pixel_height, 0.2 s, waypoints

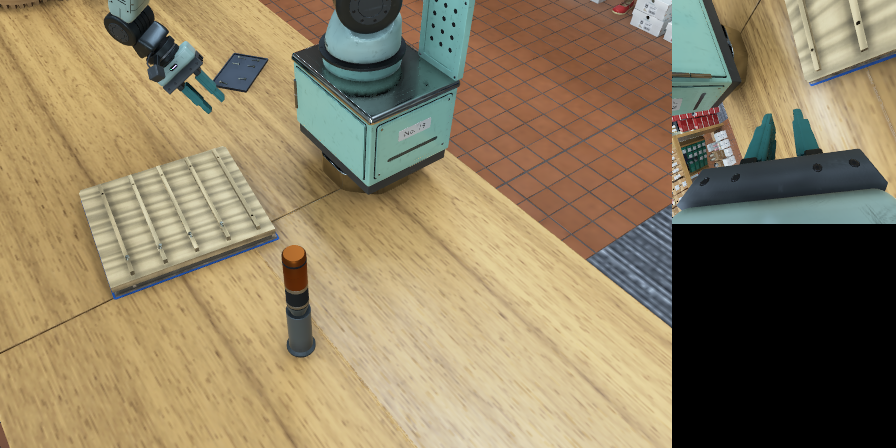R -264 804 1117, 63 77 -12, -76 58 -29, 27. Camera 912, 0 73 69, 100 1 0

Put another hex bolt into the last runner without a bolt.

R213090102479484500500
